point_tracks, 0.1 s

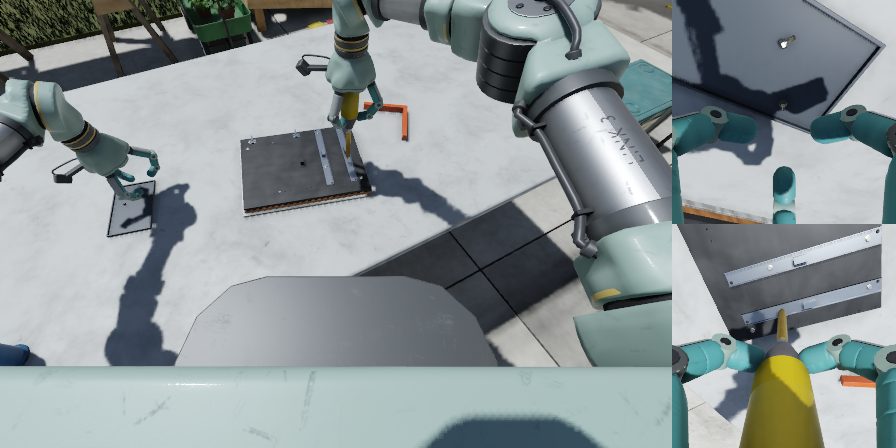R 29 -232 646, 2 51 86, 56 -72 42, 28, tips 0 -23 131, 18 10 132, -19 10 132. L -467 -99 708, 13 42 90, -94 -24 25, 43, tips 0 30 132, 26 -15 133, -26 -15 132. Base. Head 0 59. Camera 1353, 0 -52 -86
0: (349.8, 64.8, 0.543)
1: (342.4, 124.2, 0.636)
2: (354.1, 111.9, 0.656)
3: (0.000, -0.023, 0.131)
4: (0.018, 0.010, 0.132)
5: (-0.019, 0.010, 0.132)
10: (98.8, 150.1, 0.600)
11: (131.5, 179.3, 0.716)
12: (151.7, 184.7, 0.700)
13: (0.000, 0.030, 0.132)
14: (0.026, -0.015, 0.133)
15: (-0.026, -0.015, 0.132)
base: (0.000, 0.000, 0.000)
head: (0.001, 1.021)

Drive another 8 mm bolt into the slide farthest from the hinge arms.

0: (349.8, 64.4, 0.542)
1: (344.3, 122.0, 0.638)
2: (352.3, 113.5, 0.652)
3: (-0.001, -0.002, 0.117)
4: (-0.003, -0.002, 0.115)
5: (0.007, -0.008, 0.107)
10: (100.5, 151.8, 0.603)
11: (132.7, 180.7, 0.719)
12: (152.8, 186.1, 0.703)
15: (-0.026, -0.014, 0.132)
head: (0.002, 1.021)
